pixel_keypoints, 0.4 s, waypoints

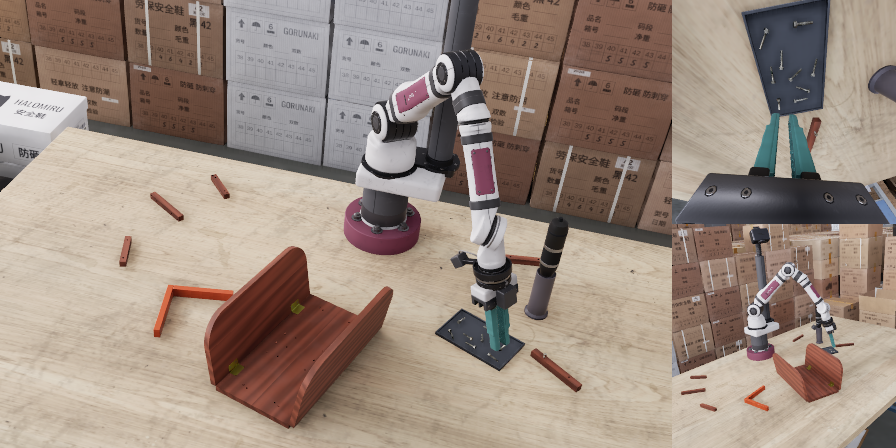R 307 219 1679, 17 86 49, 80 -41 44, 13. Camera 1195, 7 -80 -59

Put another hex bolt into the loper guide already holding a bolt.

R656590504652678499664666502
